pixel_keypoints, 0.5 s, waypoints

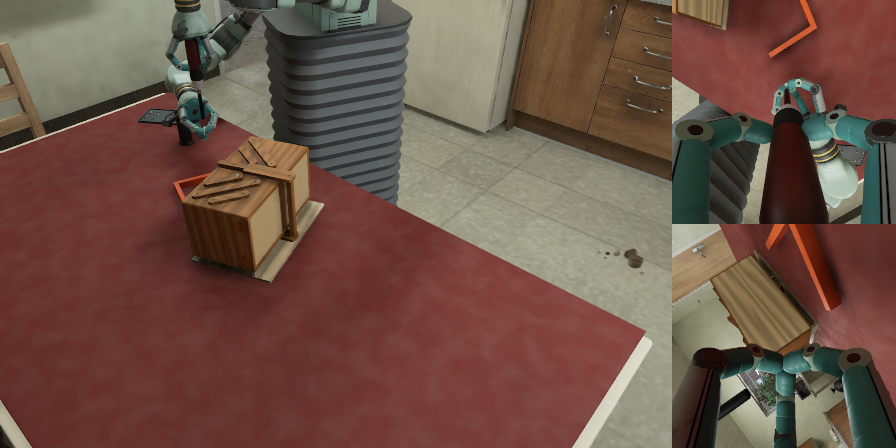R -363 -250 1513, 43 76 -48, 70 5 71, 0, tips 0 -8 132, 6 3 132, -6 5 132. L -356 -399 1407, 0 80 60, -90 26 -35, 27, tips 0 26 132, 17 -9 131, -17 -8 131. Base. Camera 835, -1 -79 -61

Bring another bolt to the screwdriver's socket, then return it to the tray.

R356322500t500507495i494497496m505495497 L355195500356268501368265499t500484490i481512483m515508488 B500500500
